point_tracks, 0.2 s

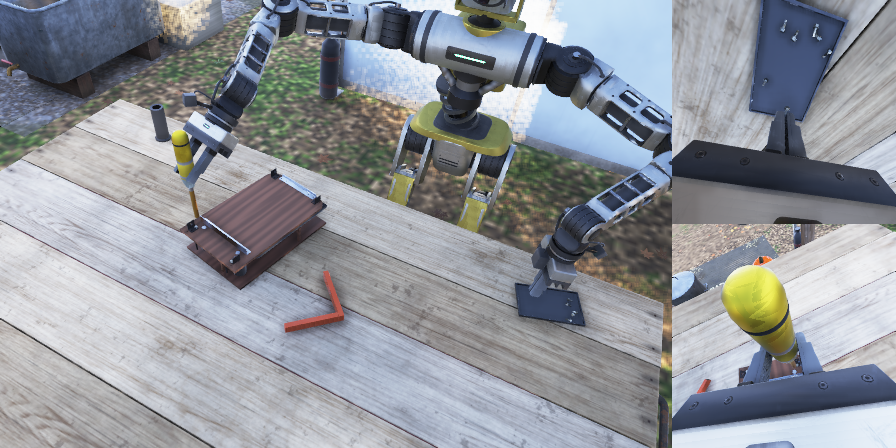R -318 -109 1056, -55 84 2, -74 -49 46, 33. L 454 149 1127, -17 71 68, -12 67 -73, 2. Base. Camera 921, 6 -71 -70
0: (216.0, 124.4, 1.053)
1: (193.1, 177.6, 1.044)
2: (178.1, 166.4, 1.068)
10: (560.3, 253.0, 1.046)
11: (535.7, 292.3, 1.119)
12: (534.1, 285.0, 1.135)
base: (0.000, 0.000, 0.000)

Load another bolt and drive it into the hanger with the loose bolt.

0: (227.6, 119.6, 1.045)
1: (207.5, 173.7, 1.036)
2: (193.6, 165.8, 1.055)
10: (551.2, 247.2, 1.047)
11: (522.3, 285.6, 1.120)
12: (523.4, 280.0, 1.135)
